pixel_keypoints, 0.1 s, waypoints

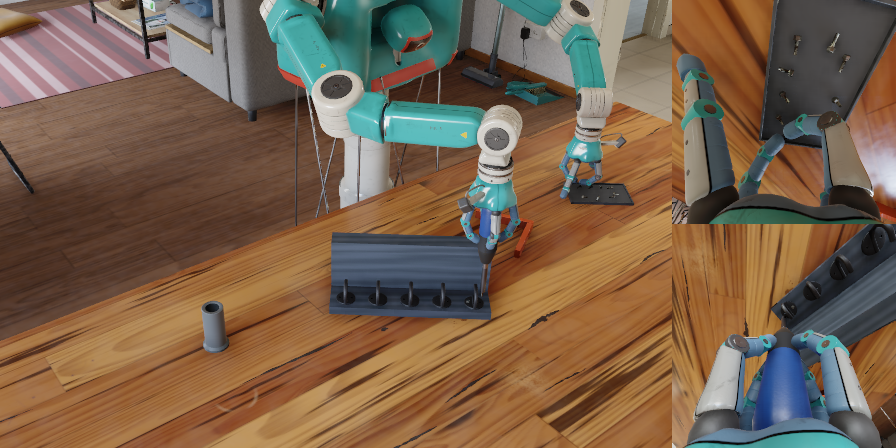R 277 23 1387, 2 84 54, -3 -54 84, 28, tips 0 -20 123, 20 0 123, 0 21 123, -22 0 122. L 594 -100 1866, 0 84 54, 79 33 -51, 5, tips 0 9 111, 93 0 111, 0 -9 111, -92 0 112. Base. Camera 1702, 0 -84 -54

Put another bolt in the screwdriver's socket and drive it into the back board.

R655437502651529506647515497t501532478i458499465m505458464r539499469 L748372500743439501736437499t500500501i503500497m500500500r497500497 B500500500
